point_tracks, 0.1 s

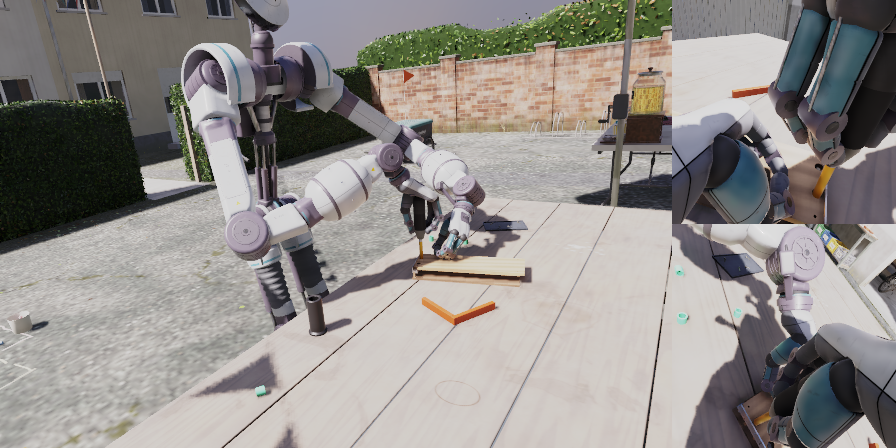R 257 11 1359, 2 96 28, 99 -5 11, 25, tips 23 35 152, 33 79 153, 9 81 153. L 311 99 1372, -55 82 18, -12 -29 95, 0, tips 24 -51 132, 28 -66 135, 9 -55 86. Base. Camera 1352, -11 -95 -31
0: (419.9, 188.4, 1.326)
1: (411.5, 227.1, 1.357)
2: (425.5, 226.3, 1.362)
3: (0.023, 0.035, 0.152)
4: (0.033, 0.079, 0.153)
5: (0.009, 0.081, 0.153)
10: (458.4, 223.3, 1.351)
11: (434.1, 253.6, 1.382)
12: (436.3, 256.0, 1.363)
13: (0.024, -0.051, 0.132)
14: (0.028, -0.066, 0.135)
15: (0.009, -0.055, 0.086)
base: (0.000, 0.000, 0.000)

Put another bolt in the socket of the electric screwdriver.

0: (420.0, 191.7, 1.328)
1: (413.5, 230.0, 1.360)
2: (423.0, 229.6, 1.363)
3: (0.025, 0.063, 0.143)
4: (0.032, 0.069, 0.151)
5: (0.008, 0.070, 0.148)
10: (458.7, 223.5, 1.350)
11: (434.4, 253.8, 1.382)
12: (436.6, 256.2, 1.362)
13: (0.025, -0.051, 0.132)
14: (0.028, -0.065, 0.135)
15: (0.009, -0.055, 0.085)
